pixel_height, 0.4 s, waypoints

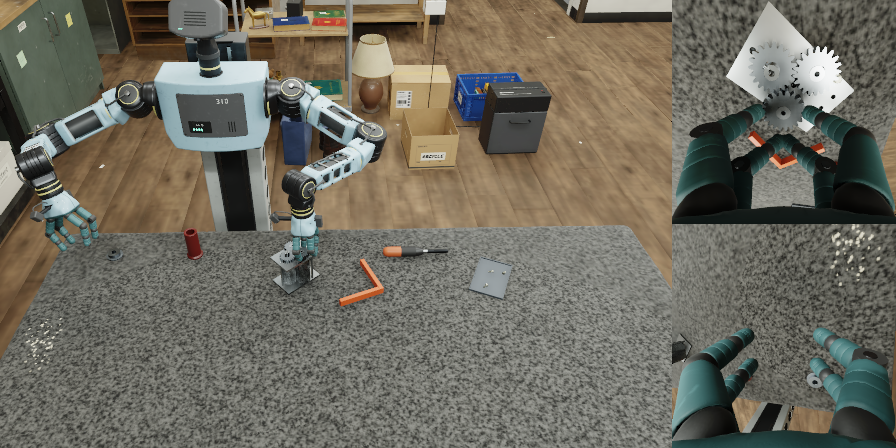R -672 940 1082, 29 93 -23, -94 32 11, 59, tips 19 -38 131, 19 38 131, -19 38 131, -19 -38 131. L -82 1024 1131, 6 100 -1, 16 0 99, 36, tips 18 25 130, 19 -27 131, -19 -6 130, -19 4 130. Base. Camera 1146, 0 63 77, 100 0 0

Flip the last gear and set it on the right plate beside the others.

R077239206t500500500i500500500m500501500r500500500 L309249123498497505485t500476491i503539481m500533476r500466474 B500500500
